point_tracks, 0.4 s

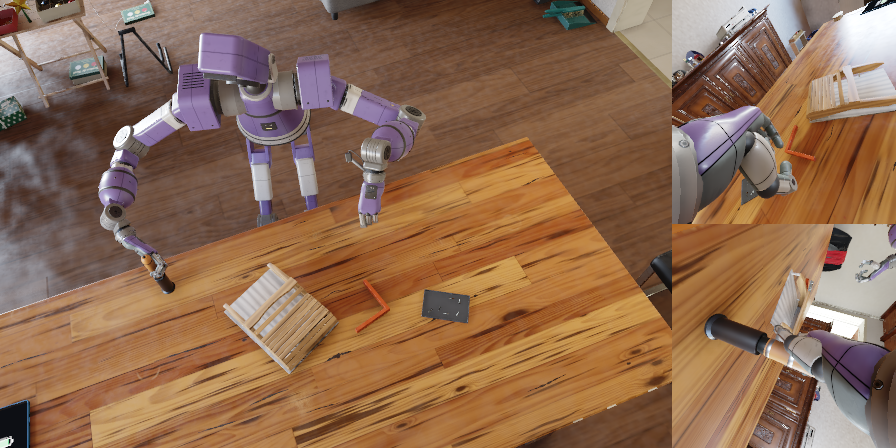R -611 174 1712, -1 99 -12, 100 1 5, 0, tips 65 96 79, 23 81 105, 5 84 111, -13 78 106. L 95 -18 1633, 8 53 84, 18 -84 51, 13, tips 17 -27 106, 18 -67 108, 7 -44 74, -10 -40 66. Base. Camera 2397, -7 -53 -84
0: (145.5, 240.0, 1.726)
1: (140.4, 277.4, 1.712)
2: (146.8, 277.5, 1.713)
3: (0.065, 0.096, 0.079)
4: (0.023, 0.081, 0.105)
5: (0.005, 0.084, 0.111)
6: (-0.013, 0.078, 0.106)
10: (365.0, 194.4, 1.532)
11: (366.9, 212.7, 1.642)
12: (365.3, 221.7, 1.625)
13: (0.017, -0.027, 0.106)
14: (0.018, -0.067, 0.108)
15: (0.007, -0.044, 0.074)
16: (-0.010, -0.040, 0.066)
base: (0.000, 0.000, 0.000)

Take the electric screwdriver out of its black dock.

0: (144.9, 240.1, 1.726)
1: (139.7, 277.5, 1.712)
2: (146.1, 277.6, 1.713)
3: (0.064, 0.096, 0.079)
4: (0.023, 0.080, 0.104)
5: (0.005, 0.082, 0.110)
10: (364.9, 194.4, 1.532)
11: (366.9, 212.7, 1.642)
12: (365.2, 221.7, 1.625)
13: (0.017, -0.028, 0.106)
14: (0.017, -0.067, 0.108)
15: (0.007, -0.044, 0.075)
